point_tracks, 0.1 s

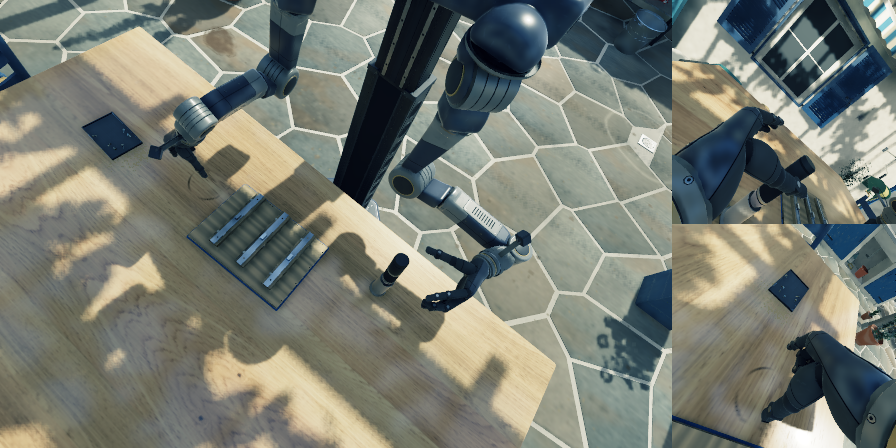R -398 -163 926, -2 52 85, -80 -52 30, 72, tips 15 -12 123, 15 106 124, 6 43 74, -10 40 66, -21 39 60. L 205 110 742, -98 -21 -4, 15 -83 53, 96, tips 15 12 123, 21 -104 125, 4 -106 125, -13 -107 122, -28 -104 102. Base. Camera 907, 17 -42 -89
0: (170.1, 128.8, 0.824)
1: (198.9, 170.7, 0.912)
2: (176.2, 154.7, 0.940)
3: (0.015, -0.012, 0.123)
4: (0.015, 0.106, 0.124)
5: (0.006, 0.043, 0.074)
6: (-0.010, 0.040, 0.066)
7: (-0.021, 0.039, 0.060)
10: (482.9, 285.0, 0.748)
11: (429.8, 250.4, 0.773)
12: (429.5, 299.3, 0.711)
13: (0.015, 0.012, 0.123)
14: (0.021, -0.104, 0.125)
15: (0.004, -0.106, 0.125)
16: (-0.013, -0.107, 0.122)
17: (-0.028, -0.104, 0.102)
base: (0.000, 0.000, 0.000)

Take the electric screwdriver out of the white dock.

0: (170.1, 128.8, 0.824)
1: (198.8, 170.6, 0.912)
2: (176.3, 154.7, 0.940)
10: (474.9, 284.3, 0.783)
11: (424.4, 251.3, 0.809)
12: (423.5, 298.0, 0.747)
14: (0.021, -0.106, 0.125)
15: (0.004, -0.106, 0.126)
16: (-0.013, -0.106, 0.122)
17: (-0.028, -0.104, 0.103)
